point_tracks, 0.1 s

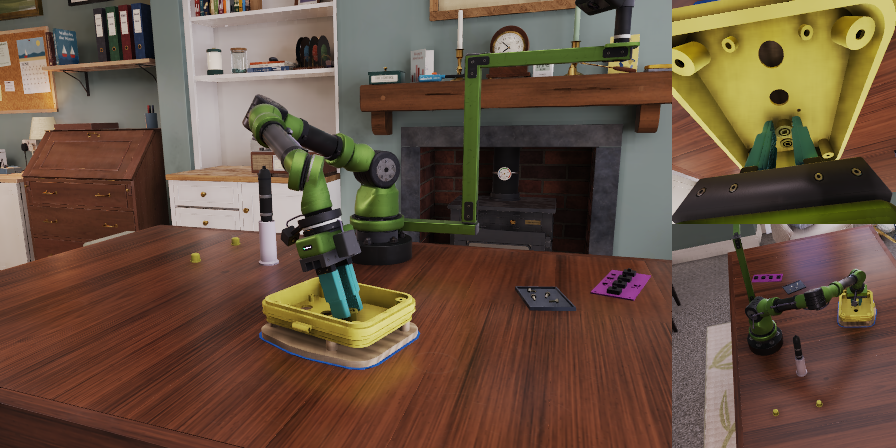R 16 129 834, 29 96 1, 58 -18 80, 25. Camera 343, -2 -98 -20
0: (323.4, 232.4, 0.833)
1: (337.3, 310.6, 0.817)
2: (353.4, 301.7, 0.852)

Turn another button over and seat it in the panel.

0: (323.6, 232.9, 0.833)
1: (334.4, 312.7, 0.811)
2: (356.2, 301.0, 0.858)
